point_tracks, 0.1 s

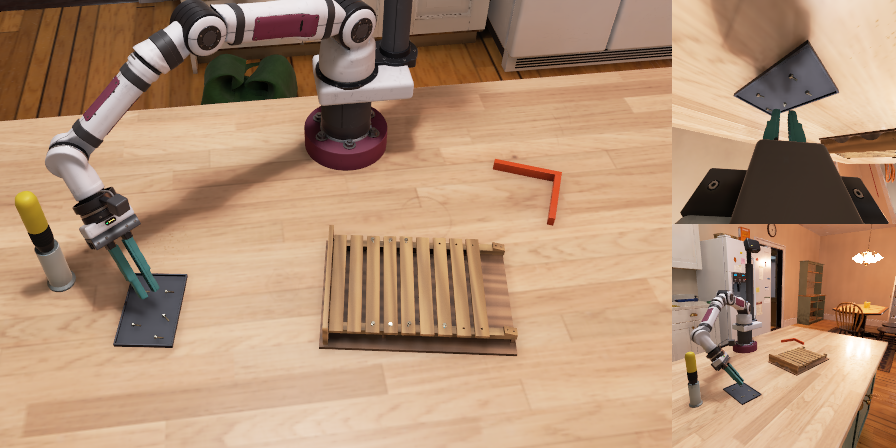R -311 105 1184, 42 86 29, 72 -51 47, 11. Camera 995, 0 -68 -74
0: (108.2, 224.0, 1.149)
1: (137.6, 292.2, 1.176)
2: (153.5, 281.7, 1.191)

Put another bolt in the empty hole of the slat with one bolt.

0: (105.6, 223.2, 1.162)
1: (136.7, 291.0, 1.180)
2: (152.7, 280.6, 1.195)
